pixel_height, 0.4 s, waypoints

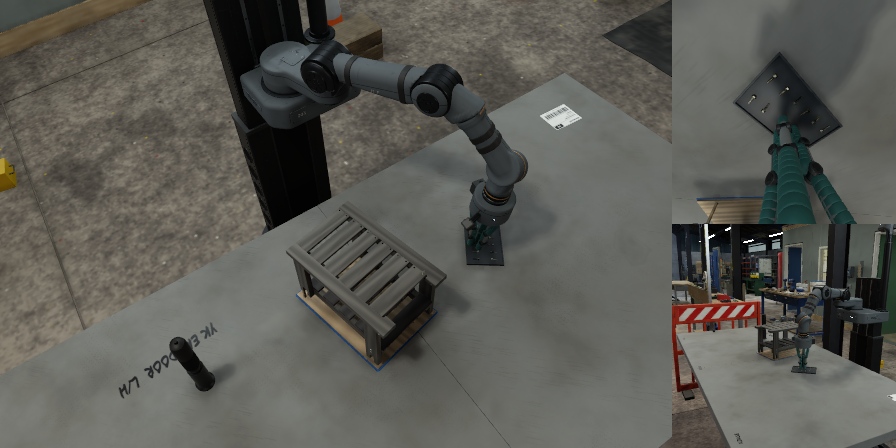R 274 1226 835, -11 99 1, 99 11 -10, 13. Base. Camera 1242, -7 80 60, 100 8 0

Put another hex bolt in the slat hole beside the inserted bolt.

R475241017500500500494
